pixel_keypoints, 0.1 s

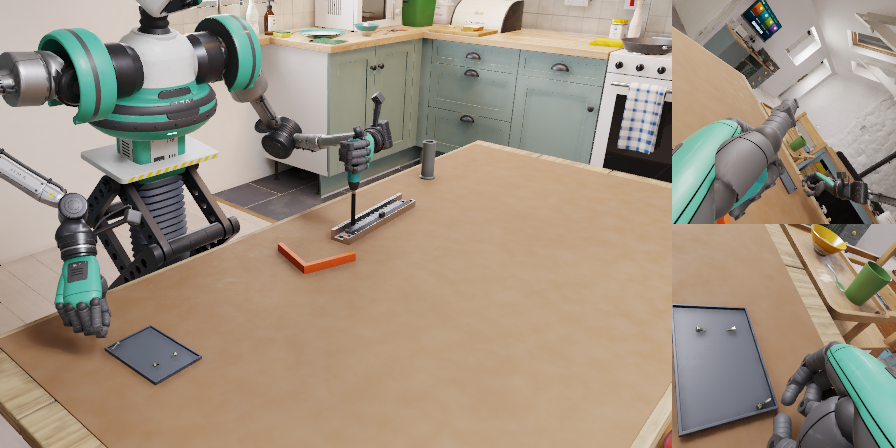R -405 190 1110, 15 89 42, 16 40 -90, 1, tips 18 35 107, 18 59 108, 7 44 74, -10 40 66, -21 39 60. L -11 -175 1452, -90 15 -41, -44 -36 82, 0, tips 65 -96 79, 21 -45 81, 5 -43 81, -11 -37 77, -29 -51 77. Base. Camera 658, 1 -91 -41

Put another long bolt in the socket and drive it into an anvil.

R249572500271655498270663502t500500500i500500500m500500500r500500500l500500500 L539381501493387501496390501t500500500i500500498m500500496r500499496l500500500
